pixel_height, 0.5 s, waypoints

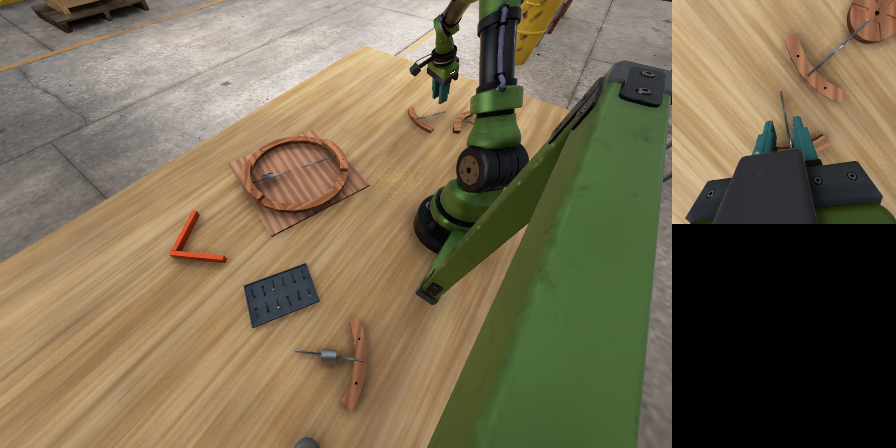R 361 452 830, 29 95 11, 37 0 -93, 26. Camera 534, 0 83 55, 100 0 0

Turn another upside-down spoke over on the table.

R446099063500500500503
